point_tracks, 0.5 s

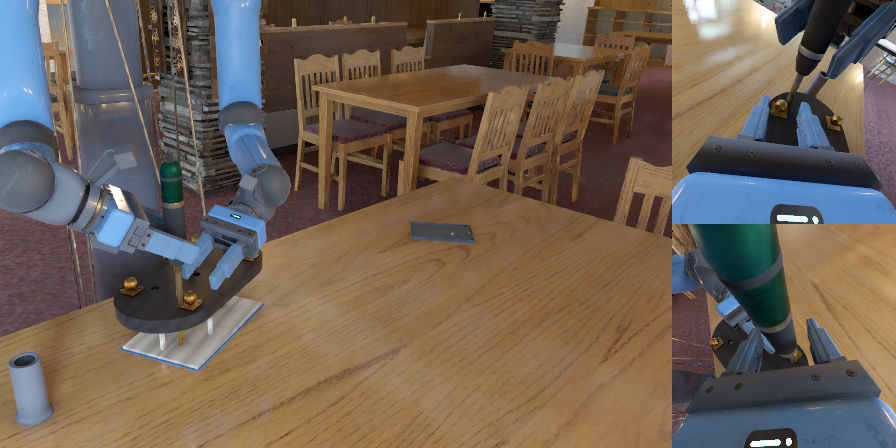R -221 23 869, 72 34 61, 45 43 -78, 62. L -205 75 932, -39 65 -66, -92 -29 26, 40. Base. Camera 573, 3 -92 -38
0: (100.5, 209.8, 0.796)
1: (173.5, 227.0, 0.901)
2: (188.2, 252.8, 0.837)
10: (239.8, 221.5, 1.010)
11: (184.3, 265.8, 0.939)
12: (218.4, 278.2, 0.924)
base: (0.000, 0.000, 0.000)

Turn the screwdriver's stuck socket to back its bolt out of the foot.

0: (100.4, 210.0, 0.796)
1: (173.4, 227.1, 0.901)
2: (188.0, 253.0, 0.837)
10: (234.8, 228.4, 0.998)
11: (176.5, 273.1, 0.928)
12: (213.3, 287.0, 0.911)
